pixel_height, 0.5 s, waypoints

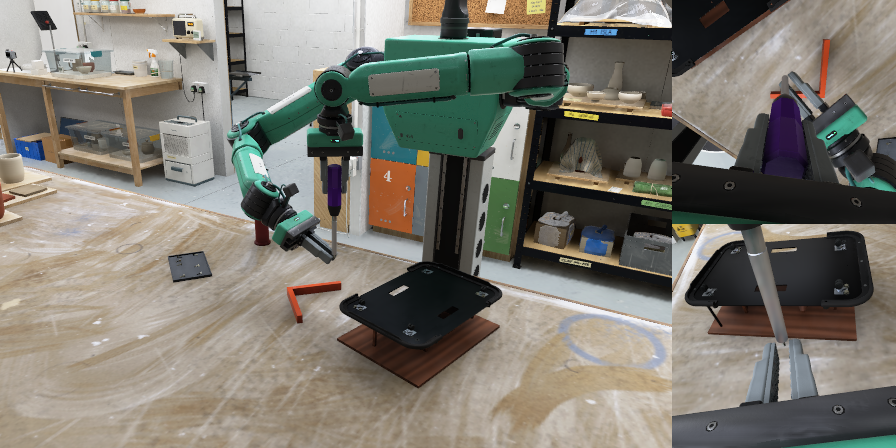R -12 523 1087, 77 45 -45, -51 0 -86, 11. L -1 361 1082, 0 100 4, -100 0 -6, 29. Base. Camera 650, 0 38 92, 100 -1 0

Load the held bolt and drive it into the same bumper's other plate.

R321252130501498503500 L336185294500500500471 B500500500
